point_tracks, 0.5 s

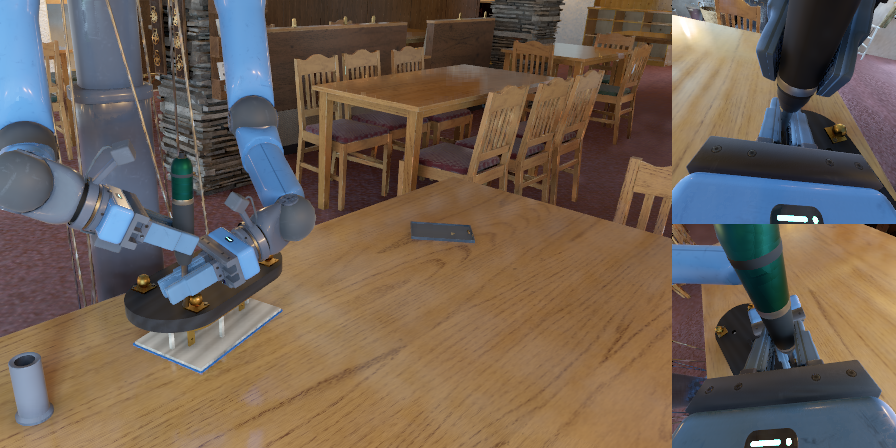R -218 20 869, 75 32 58, 46 37 -81, 30. L -238 95 886, -75 47 -46, -63 -33 70, 14. Base. Camera 573, 3 -92 -38
0: (100.7, 208.7, 0.800)
1: (178.1, 230.3, 0.889)
2: (187.2, 243.8, 0.849)
10: (239.3, 247.7, 0.941)
11: (166.2, 283.4, 0.897)
12: (176.5, 292.9, 0.874)
base: (0.000, 0.000, 0.000)

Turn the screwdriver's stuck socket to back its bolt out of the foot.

0: (97.1, 210.0, 0.797)
1: (178.3, 233.9, 0.874)
2: (181.9, 239.4, 0.858)
10: (237.0, 245.8, 0.942)
11: (167.7, 285.6, 0.890)
12: (174.5, 291.1, 0.877)
